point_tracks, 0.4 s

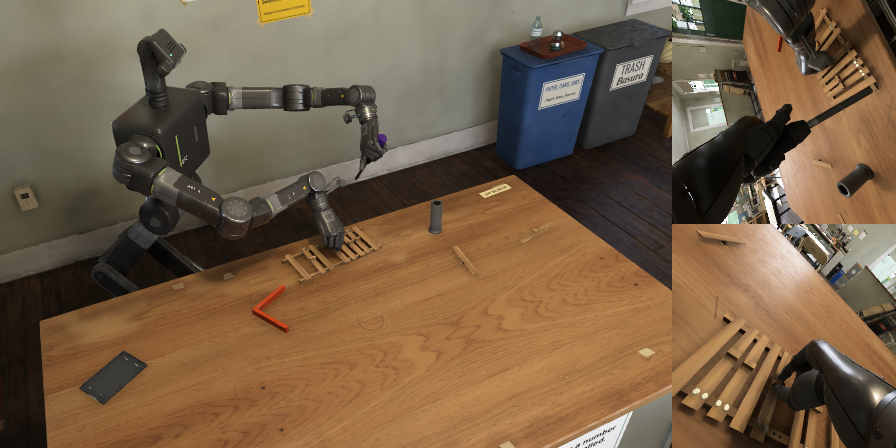R -2 74 1936, 4 80 60, 54 49 -69, 0, tips 15 37 124, 16 56 125, 7 44 66, -10 41 59, -22 40 53. L 159 -197 1878, 71 67 22, 49 -69 54, 0, tips 65 -96 79, 21 -30 74, 5 -27 63, -11 -25 60, -29 -45 74. Base. Camera 2001, -5 -80 -59
0: (332.8, 215.9, 1.865)
1: (332.8, 244.1, 1.943)
2: (336.1, 247.3, 1.929)
3: (0.015, 0.037, 0.124)
4: (0.016, 0.056, 0.125)
5: (0.007, 0.044, 0.066)
6: (-0.010, 0.041, 0.059)
7: (-0.022, 0.040, 0.053)
10: (358.8, 133.6, 1.852)
11: (386.7, 158.5, 1.884)
12: (383.9, 162.5, 1.873)
13: (0.065, -0.096, 0.079)
14: (0.021, -0.030, 0.074)
15: (0.005, -0.027, 0.063)
16: (-0.011, -0.025, 0.060)
17: (-0.029, -0.045, 0.074)
base: (0.000, 0.000, 0.000)

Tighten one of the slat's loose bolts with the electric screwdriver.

0: (332.8, 216.0, 1.865)
1: (332.8, 244.3, 1.943)
2: (336.1, 247.4, 1.930)
3: (0.016, 0.041, 0.123)
4: (0.017, 0.052, 0.124)
6: (-0.010, 0.041, 0.060)
7: (-0.021, 0.040, 0.053)
10: (358.8, 133.3, 1.851)
11: (386.6, 158.3, 1.883)
12: (383.8, 162.3, 1.873)
13: (0.064, -0.096, 0.080)
14: (0.021, -0.030, 0.072)
15: (0.005, -0.029, 0.062)
16: (-0.011, -0.027, 0.058)
